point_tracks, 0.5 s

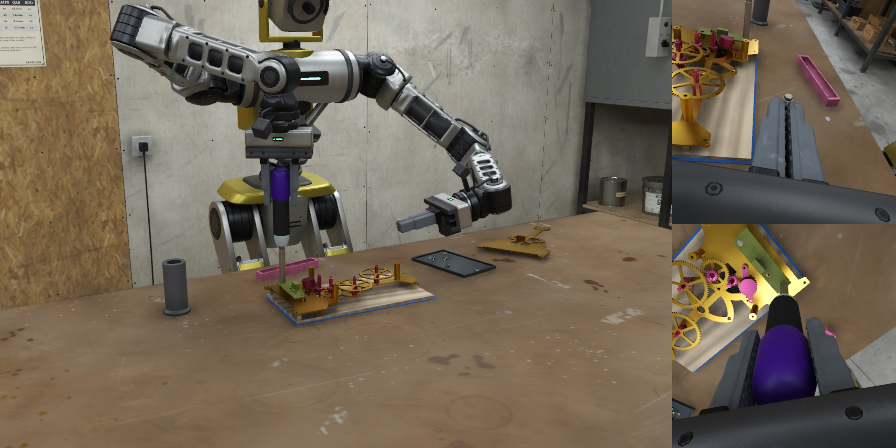R -96 -45 1207, 0 96 27, -100 -1 2, 34. L 135 3 1379, -93 29 -24, -31 -24 92, 2. Base. Camera 450, -1 -97 -25
0: (278.4, 127.9, 1.174)
1: (295.4, 197.2, 1.206)
2: (264.2, 196.9, 1.207)
10: (456.9, 207.7, 1.408)
11: (401.0, 223.3, 1.389)
12: (405.5, 226.0, 1.369)
base: (0.000, 0.000, 0.000)

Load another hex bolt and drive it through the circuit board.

0: (277.0, 132.5, 1.178)
1: (291.5, 201.5, 1.209)
2: (265.9, 201.4, 1.210)
10: (456.8, 207.7, 1.408)
11: (400.8, 223.3, 1.389)
12: (405.6, 226.2, 1.368)
